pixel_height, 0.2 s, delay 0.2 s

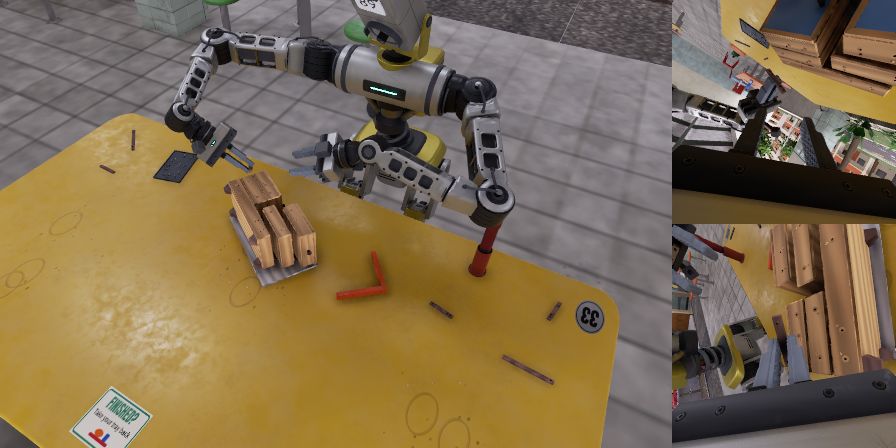R -237 800 964, 76 63 -16, -63 64 -44, 10. L -98 741 901, -89 39 23, -11 31 -95, 42. Base. Camera 1008, 0 73 68, 100 0 0

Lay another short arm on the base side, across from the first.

R246172197483470544490 L325173280533479468500 B500500500
